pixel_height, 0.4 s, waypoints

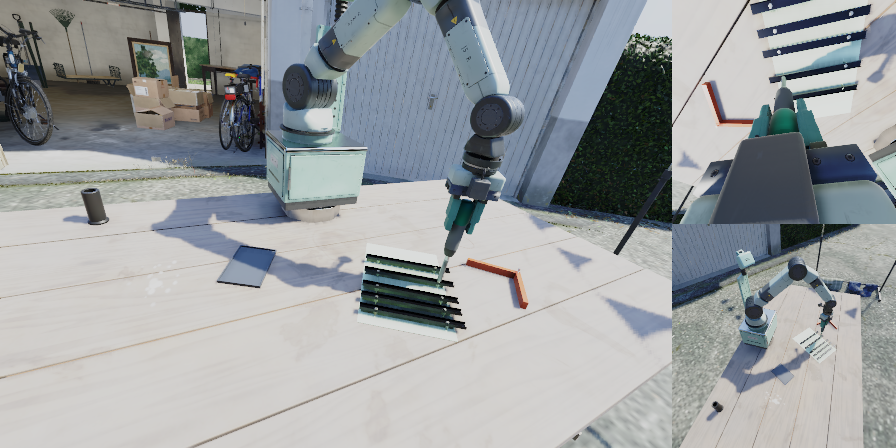R 296 278 572, -1 100 0, -99 -1 16, 34. Camera 451, 5 47 88, 99 -11 0

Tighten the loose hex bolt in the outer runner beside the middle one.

R457225170500500500466
